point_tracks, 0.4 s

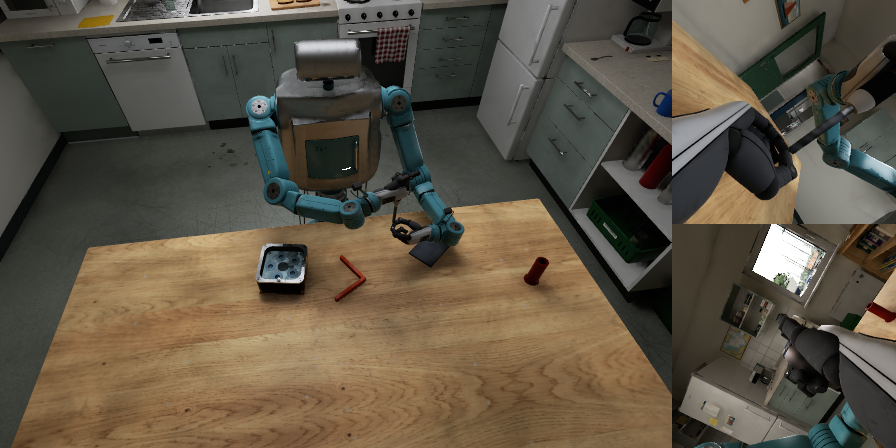R 209 -175 1204, 32 -87 38, 95 27 -18, 0, tips 66 96 79, 21 31 68, 5 32 59. L 189 -3 1319, -85 -48 21, 50 -63 59, 0, tips 18 -41 106, 19 -54 107, 7 -45 63. Base. Camera 1902, -3 -67 -75
0: (392.1, 199.4, 1.158)
1: (399.3, 165.9, 1.206)
2: (405.6, 167.5, 1.202)
3: (0.066, 0.096, 0.079)
4: (0.021, 0.031, 0.068)
5: (0.005, 0.032, 0.059)
10: (422.3, 239.1, 1.294)
11: (391.7, 220.1, 1.325)
12: (389.3, 223.8, 1.314)
13: (0.018, -0.041, 0.106)
14: (0.019, -0.054, 0.107)
15: (0.007, -0.045, 0.063)
base: (0.000, 0.000, 0.000)

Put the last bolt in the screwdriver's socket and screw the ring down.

0: (392.2, 198.9, 1.158)
1: (399.3, 165.6, 1.205)
2: (405.6, 167.1, 1.202)
3: (0.064, 0.096, 0.080)
4: (0.022, 0.032, 0.064)
5: (0.006, 0.035, 0.057)
10: (422.8, 238.8, 1.295)
11: (392.2, 219.8, 1.326)
12: (389.8, 223.6, 1.314)
13: (0.021, -0.057, 0.095)
14: (0.022, -0.039, 0.097)
